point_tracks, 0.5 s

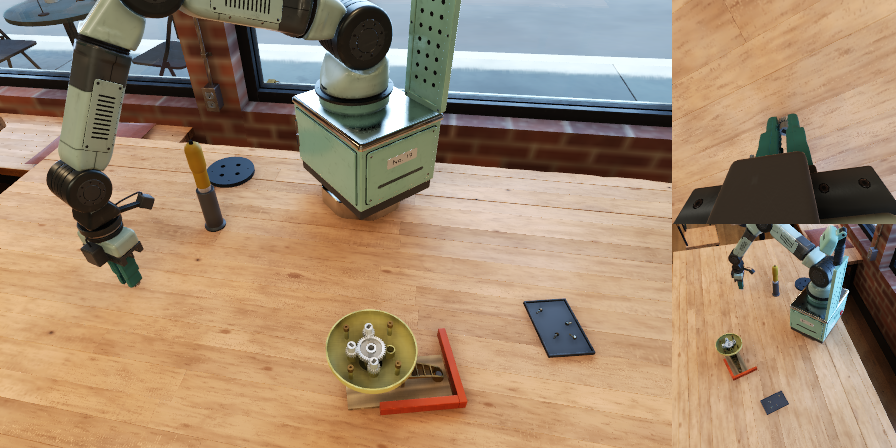R -401 102 847, 4 74 67, -90 -27 35, 11. Camera 667, -4 -74 -67
0: (104.4, 230.6, 0.767)
1: (134.5, 278.3, 0.842)
2: (122.9, 273.3, 0.853)

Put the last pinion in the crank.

0: (120.6, 231.1, 0.697)
1: (152.0, 282.0, 0.774)
2: (139.3, 277.7, 0.782)
